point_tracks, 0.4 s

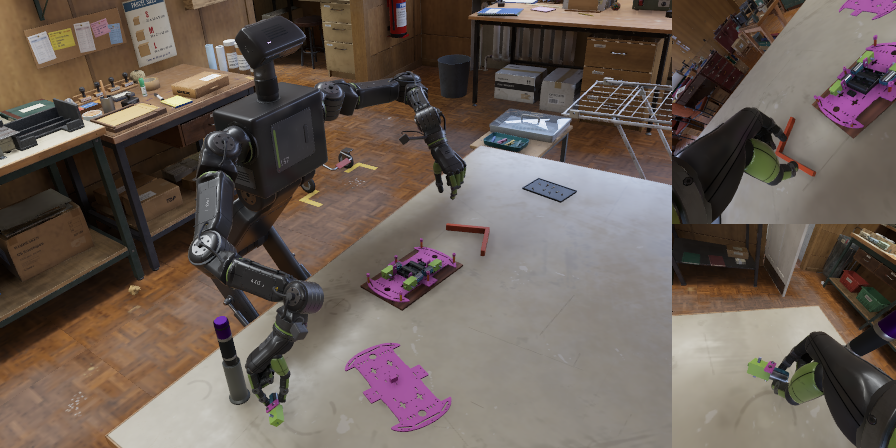R -130 358 1199, 19 95 24, -98 21 -6, 7, tips 15 30 124, 16 59 126, 7 45 63, -10 43 55, -22 42 50. L 329 -95 1737, 10 85 52, -51 -41 76, 22, tips 15 -21 124, 15 -73 126, 6 -44 74, -10 -40 66, -21 -39 60. Base. Camera 1759, -9 -85 -52
0: (259.1, 344.5, 1.170)
1: (278.4, 395.8, 1.199)
2: (265.2, 398.8, 1.198)
3: (0.015, 0.030, 0.124)
4: (0.016, 0.059, 0.126)
5: (0.007, 0.045, 0.063)
6: (-0.010, 0.043, 0.055)
7: (-0.022, 0.042, 0.050)
10: (445.8, 154.3, 1.675)
11: (441.1, 188.5, 1.753)
12: (450.4, 193.6, 1.721)
13: (0.015, -0.021, 0.124)
14: (0.015, -0.073, 0.126)
15: (0.006, -0.044, 0.074)
16: (-0.010, -0.040, 0.066)
17: (-0.021, -0.039, 0.060)
base: (0.000, 0.000, 0.000)

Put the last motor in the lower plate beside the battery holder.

0: (275.4, 320.6, 1.194)
1: (301.5, 364.0, 1.239)
2: (293.1, 368.6, 1.235)
3: (0.016, 0.043, 0.120)
4: (0.018, 0.046, 0.121)
6: (-0.010, 0.044, 0.055)
7: (-0.021, 0.042, 0.050)
10: (445.6, 154.0, 1.674)
11: (441.0, 188.2, 1.752)
12: (450.2, 193.4, 1.720)
